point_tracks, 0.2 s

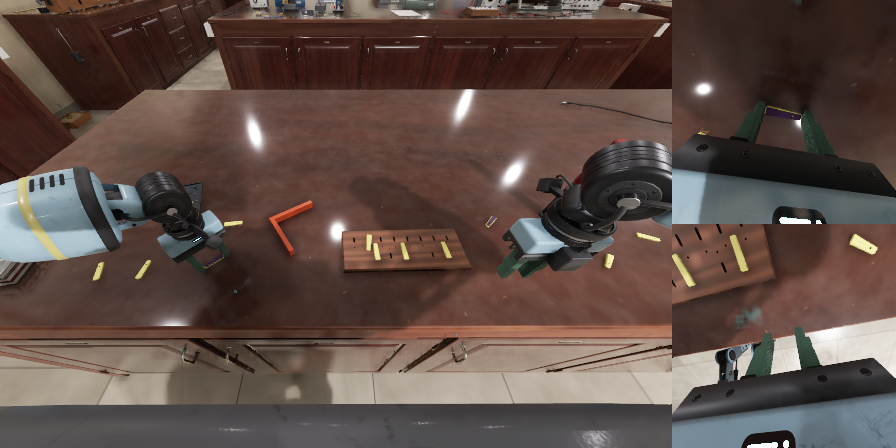R 329 85 419, 0 64 76, 100 -2 2, 30. L -302 87 560, 0 64 76, -70 55 -46, 51. Base. Head 0 50. Camera 497, 0 -64 -77
0: (564.7, 228.3, 0.327)
1: (500.8, 269.6, 0.419)
2: (527.8, 269.0, 0.420)
10: (187.8, 227.9, 0.468)
11: (197.8, 267.8, 0.544)
12: (225.1, 250.0, 0.576)
base: (0.000, 0.000, 0.000)
head: (-0.002, 0.873)

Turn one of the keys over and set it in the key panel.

10: (187.7, 228.0, 0.468)
11: (199.1, 267.0, 0.545)
12: (223.7, 250.9, 0.575)
